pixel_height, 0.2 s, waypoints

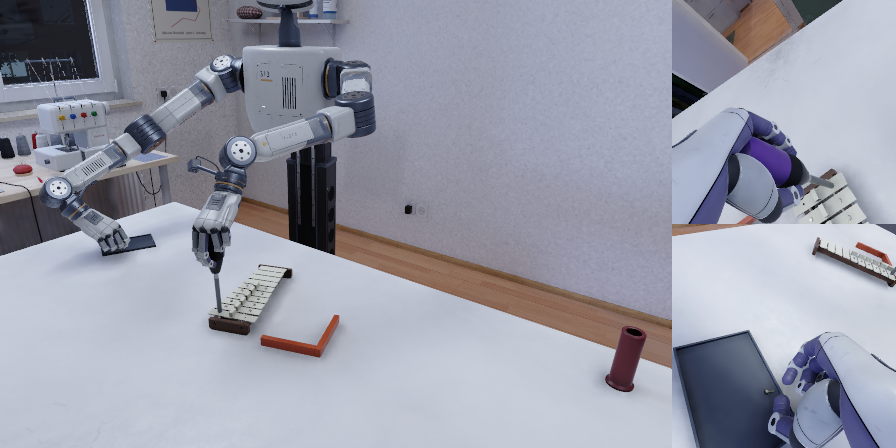R -630 601 1269, 11 95 30, 94 0 -35, 4, tips 17 33 107, 18 61 108, 6 44 74, -10 40 66, -21 39 60. L -252 450 907, 2 100 1, 35 -1 94, 27, tips 15 -22 124, 24 -64 125, 6 -64 125, -10 -44 56, -22 -42 51. Base. Camera 617, 0 38 93, 100 -1 0

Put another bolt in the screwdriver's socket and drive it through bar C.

R117247017500500500501t500500500i500499500m500500500l500500499 L213257167500497500485t503465487i497516494m500514494r500500500l500500501 B500500500
